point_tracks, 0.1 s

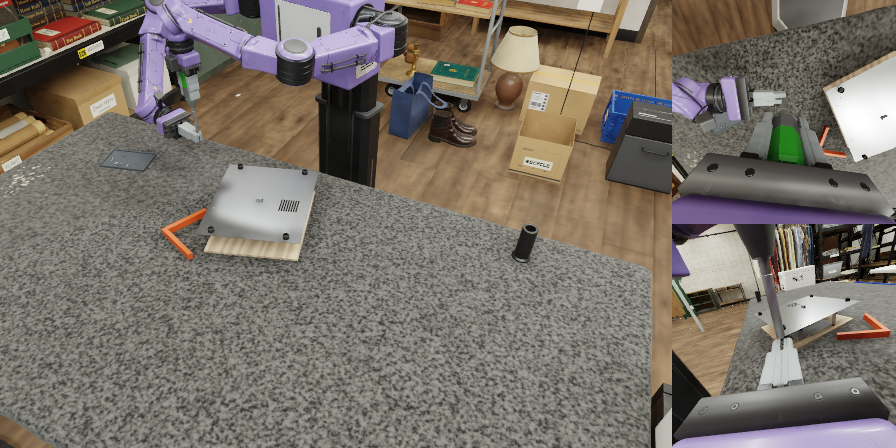R -414 -261 1527, 80 47 -38, -60 51 -62, 3. L -406 -366 1431, 0 75 66, 68 48 -55, 33. Base. Camera 919, 1 -76 -65
0: (168.5, 119.1, 1.572)
1: (198.6, 133.6, 1.534)
2: (192.7, 136.7, 1.520)
10: (181.0, 49.6, 1.352)
11: (194.4, 94.9, 1.416)
12: (184.3, 88.4, 1.446)
base: (0.000, 0.000, 0.000)

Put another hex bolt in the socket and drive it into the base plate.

0: (168.4, 118.9, 1.572)
1: (198.9, 133.1, 1.534)
2: (192.3, 136.6, 1.518)
10: (181.4, 50.9, 1.354)
11: (193.9, 95.4, 1.421)
12: (185.7, 90.1, 1.445)
